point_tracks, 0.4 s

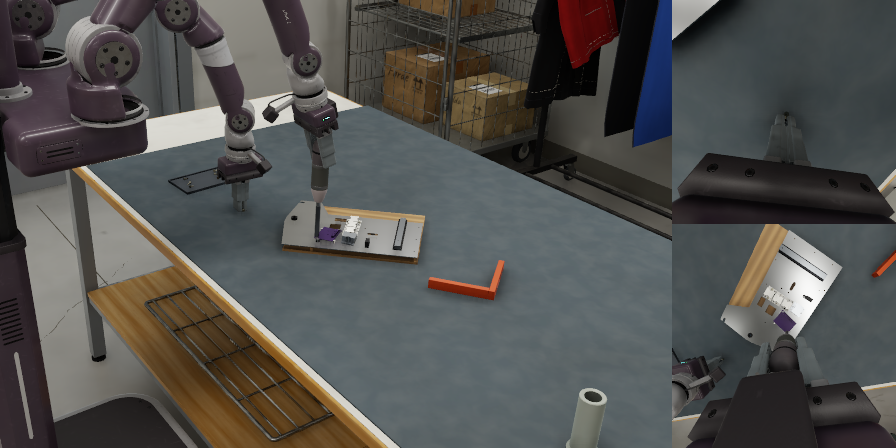R -27 -139 1682, 17 80 57, 53 41 -74, 36. L -227 -46 1926, -6 87 49, -84 22 -50, 2. Base. Camera 845, 2 -89 -45
0: (311.2, 104.3, 1.613)
1: (315.1, 151.2, 1.702)
2: (329.2, 160.6, 1.661)
10: (239.3, 157.2, 1.867)
11: (235.1, 204.3, 1.921)
12: (243.3, 202.4, 1.931)
base: (0.000, 0.000, 0.000)

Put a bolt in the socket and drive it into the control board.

0: (311.4, 104.5, 1.613)
1: (316.5, 152.1, 1.699)
2: (328.3, 160.0, 1.664)
10: (239.5, 157.3, 1.867)
11: (235.5, 204.3, 1.921)
12: (243.1, 202.5, 1.931)
